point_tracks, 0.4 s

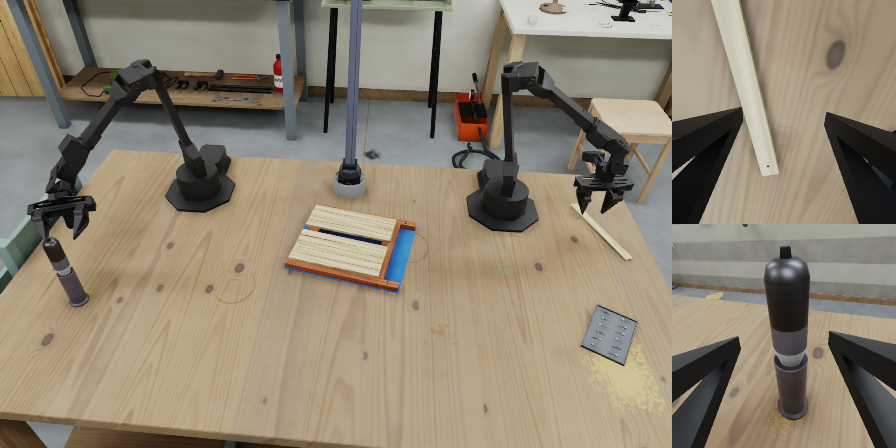R -661 34 1227, 25 81 -53, -97 17 -19, 60. L 727 -41 1447, -1 75 66, -100 4 -5, 56. Camera 1005, 0 -75 -66
0: (61.7, 197.7, 1.291)
1: (77.6, 234.0, 1.235)
2: (42.1, 240.0, 1.220)
10: (606.8, 174.2, 1.367)
11: (578.6, 209.1, 1.445)
12: (604.5, 208.0, 1.449)

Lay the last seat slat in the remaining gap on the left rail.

10: (601.7, 167.7, 1.418)
11: (576.0, 203.3, 1.490)
12: (598.4, 199.2, 1.505)
